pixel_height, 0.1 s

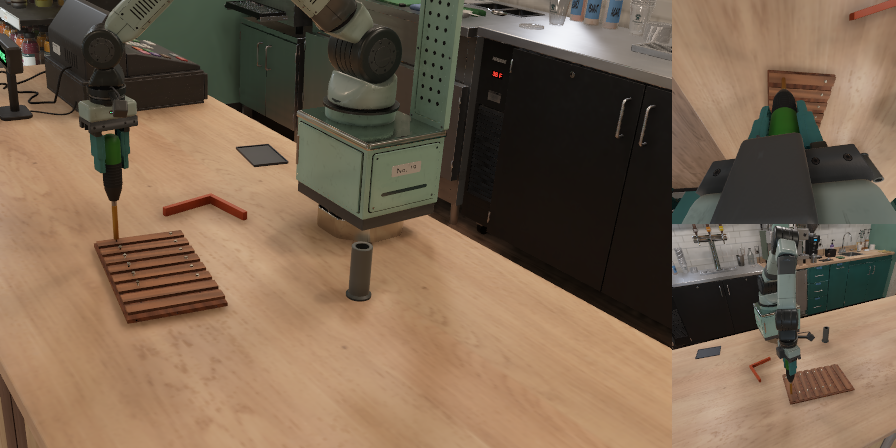R -398 551 1445, 0 100 0, 77 0 64, 36. Camera 736, 2 41 91, 100 -6 0

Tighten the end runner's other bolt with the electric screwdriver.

R111164181500500500490
